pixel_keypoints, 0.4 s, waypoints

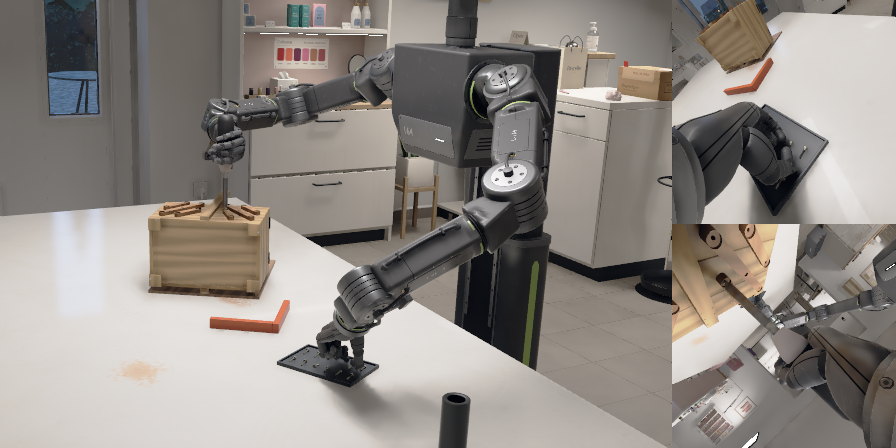R -249 -137 1767, -41 33 -85, 90 32 -30, 0, tips 14 41 101, 18 46 104, 4 32 100, -11 40 103, -23 39 90. L 24 241 1477, 14 92 38, 57 24 -78, 3, tips 14 -28 90, 15 -51 92, 5 -37 62, -8 -34 55, -18 -33 50. Base. Camera 622, 4 -97 -26

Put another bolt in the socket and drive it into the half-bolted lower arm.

R407376500374397500382401500t503515493i498484492m500499499l500499500 L503626502516721503510714501t501500500i500500500m500500500r500500500l500500499 B500500500
